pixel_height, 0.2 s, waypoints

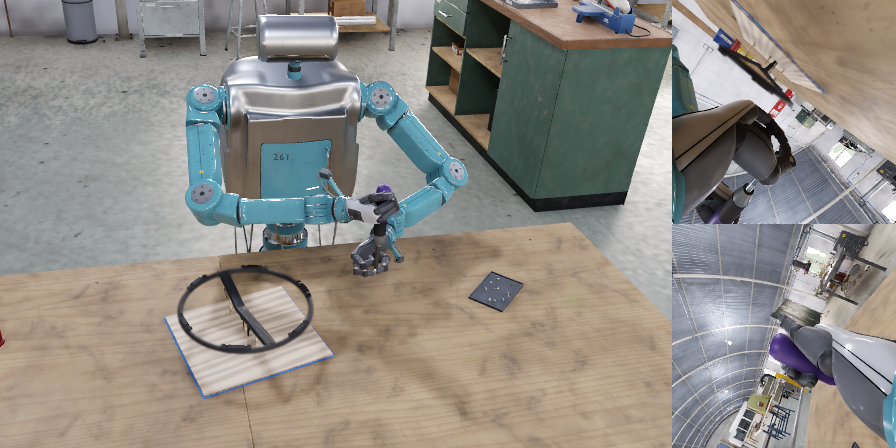R 194 751 1372, 89 -39 22, 26 4 -96, 0, tips 64 97 78, 21 30 79, 5 27 65. L 144 959 1353, 24 -7 -97, 96 -12 25, 0, tips 18 -41 106, 20 -54 107, 6 -45 63. Base. Camera 1093, 3 52 85, 100 -5 0

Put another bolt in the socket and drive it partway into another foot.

R404193343500499500500t500499502i501501487m501506493 L375272134500500500500t501498499i499503499m500500500 B500500500
